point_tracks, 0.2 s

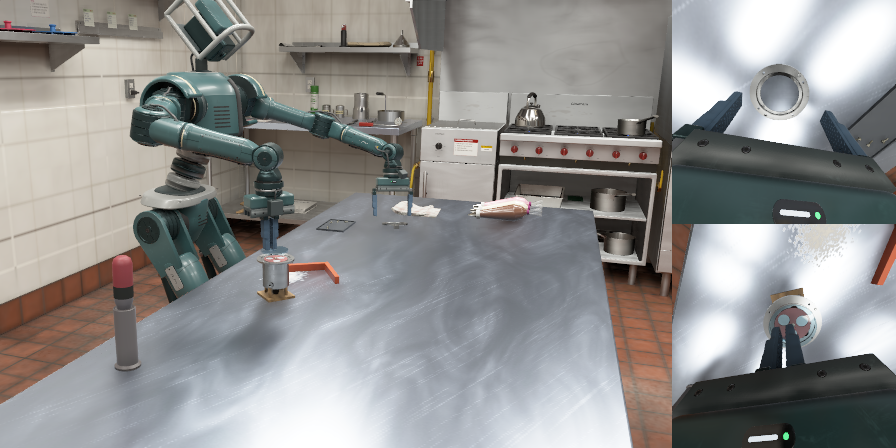R -157 48 1585, -1 97 23, 86 -11 49, 7. L 196 -40 2319, 0 100 7, -99 1 -11, 110. Base. Camera 553, 1 -97 -24
0: (267.9, 193.5, 1.557)
1: (263.6, 243.9, 1.578)
2: (273.9, 242.4, 1.591)
10: (391.5, 176.9, 2.310)
11: (372.8, 211.6, 2.311)
12: (409.6, 211.4, 2.326)
base: (0.000, 0.000, 0.000)

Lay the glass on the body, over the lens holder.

0: (268.7, 195.7, 1.556)
1: (265.6, 245.9, 1.579)
2: (273.4, 244.8, 1.589)
